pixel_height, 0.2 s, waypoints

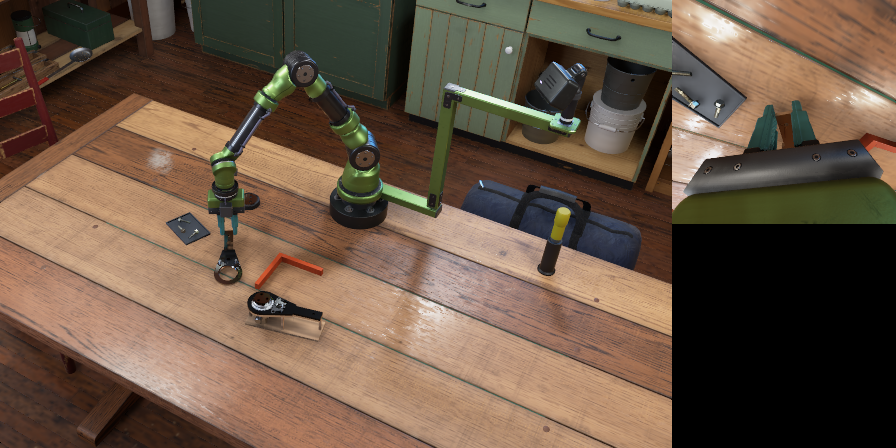R -253 1311 1505, 0 100 0, 100 0 9, 24. Camera 1348, 2 65 76, 100 -3 0

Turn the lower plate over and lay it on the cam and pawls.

R227219078500500500497
